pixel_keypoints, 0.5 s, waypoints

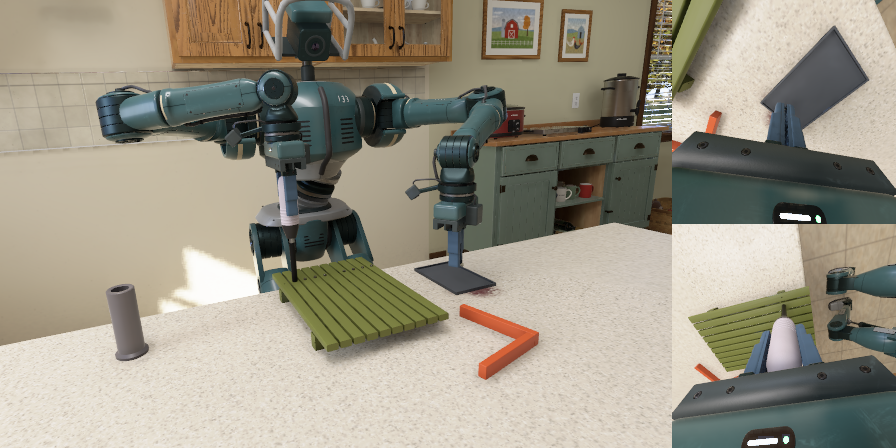R -88 -31 775, 6 97 25, -37 -21 90, 33. L 234 70 820, 5 97 25, 60 -24 77, 2. Base. Camera 343, -5 -97 -25

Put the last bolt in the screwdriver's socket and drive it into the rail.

R445374499453473519450471481 L619460512613550497608551505
